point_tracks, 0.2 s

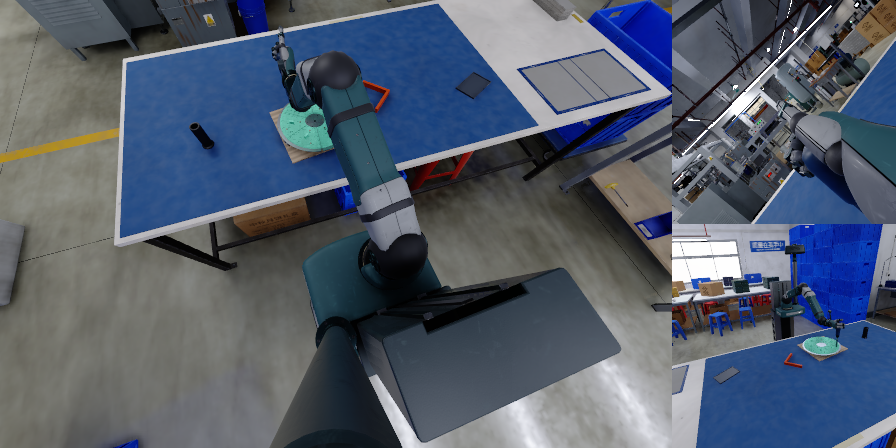R -239 -599 771, -88 -47 12, 48 -83 29, 0, tips 65 95 80, 21 42 75, 5 42 76. Base. Camera 733, 0 -36 -93
0: (295.4, 62.1, 0.756)
1: (263.9, 50.7, 0.768)
2: (267.2, 47.2, 0.774)
3: (0.065, 0.095, 0.080)
4: (0.021, 0.042, 0.075)
5: (0.005, 0.042, 0.076)
base: (0.000, 0.000, 0.000)

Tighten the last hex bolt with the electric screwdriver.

0: (295.5, 62.2, 0.756)
1: (264.1, 51.0, 0.768)
2: (267.4, 47.5, 0.774)
3: (0.063, 0.096, 0.080)
4: (0.022, 0.042, 0.069)
5: (0.005, 0.043, 0.070)
